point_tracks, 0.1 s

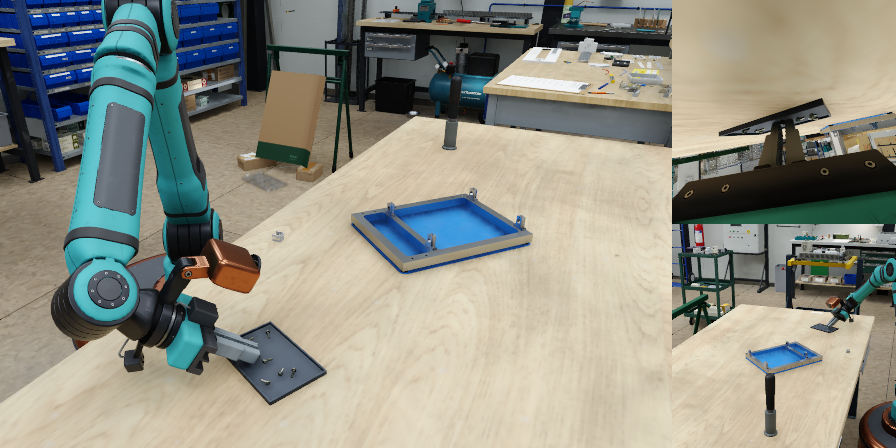R -128 185 749, 76 41 51, -34 -42 84, 6. Base. Camera 518, 0 -90 -44
0: (171.5, 325.0, 0.688)
1: (249.0, 356.0, 0.738)
2: (245.5, 344.7, 0.760)
base: (0.000, 0.000, 0.000)

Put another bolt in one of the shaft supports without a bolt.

0: (171.6, 322.6, 0.687)
1: (248.8, 352.5, 0.740)
2: (246.1, 343.9, 0.757)
